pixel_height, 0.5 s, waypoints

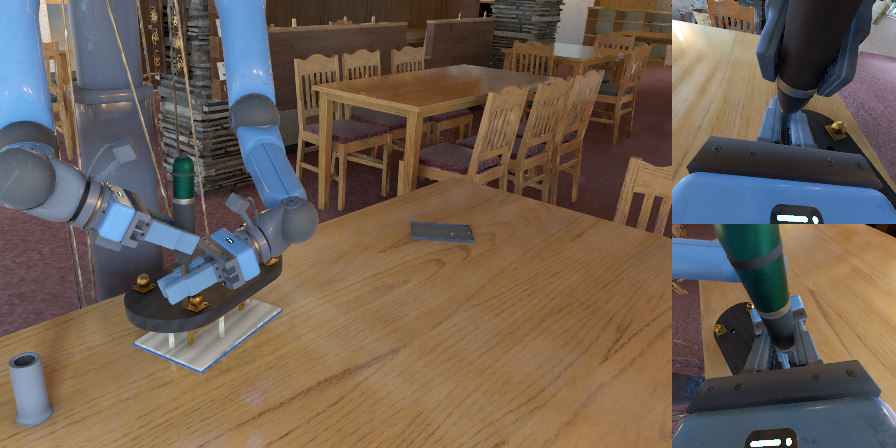R -206 357 797, 76 51 40, 47 0 -88, 30. L -225 434 782, -77 28 -57, -60 0 80, 14. Base. Camera 573, 1 38 92, 100 -3 0

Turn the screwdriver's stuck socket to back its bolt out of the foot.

R180237215502500498470 L171288139502494500486 B500500500
